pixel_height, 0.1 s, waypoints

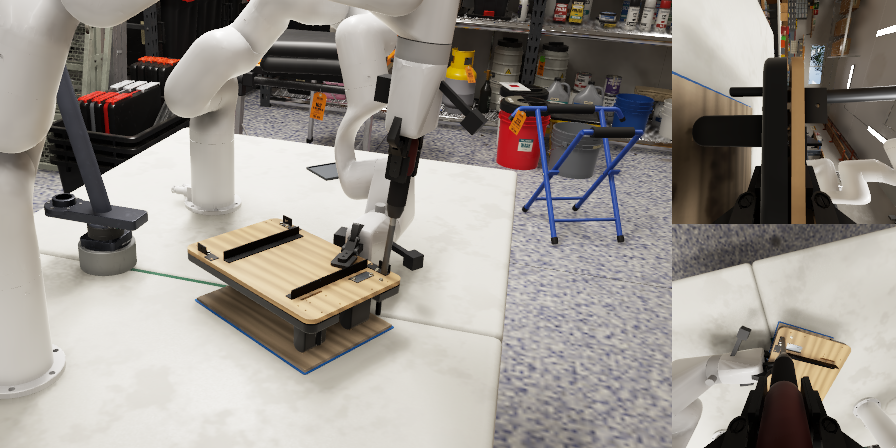R 117 329 981, -8 100 -3, -46 -6 -88, 33. L 42 528 1014, -39 2 -92, -1 -100 -1, 24. Camera 610, 2 40 91, 100 -5 0

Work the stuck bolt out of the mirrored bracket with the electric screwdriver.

R402160283500482500467 L341271077504499499476
